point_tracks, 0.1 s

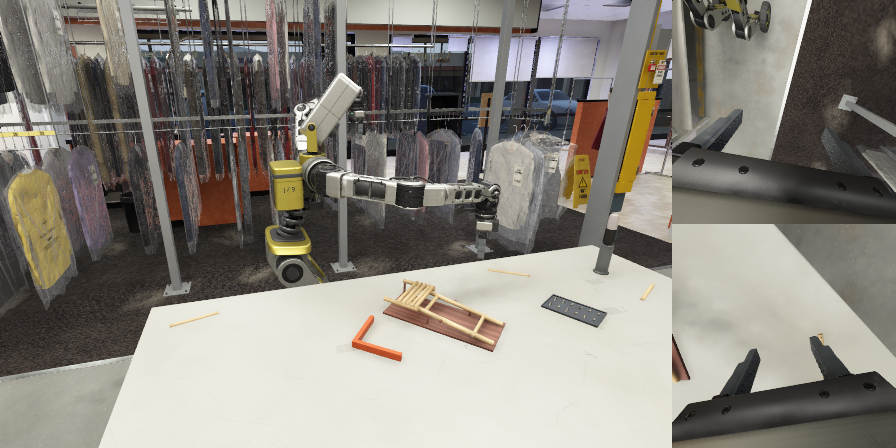R 500 90 1276, 3 94 34, 37 -32 87, 70. L 106 -460 1916, 1 94 34, -26 -32 91, 110. Base. Camera 630, -2 -94 -34
0: (483.9, 216.2, 1.235)
1: (479.7, 254.4, 1.237)
2: (480.4, 244.3, 1.315)
10: (355.6, 109.8, 1.875)
11: (351.7, 132.7, 1.975)
12: (359.5, 135.4, 1.857)
base: (0.000, 0.000, 0.000)

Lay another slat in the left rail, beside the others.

0: (483.7, 216.1, 1.235)
1: (479.6, 254.3, 1.236)
2: (480.2, 244.2, 1.315)
10: (355.4, 109.7, 1.875)
11: (351.5, 132.7, 1.975)
12: (359.3, 135.3, 1.857)
base: (0.048, 0.000, 0.000)
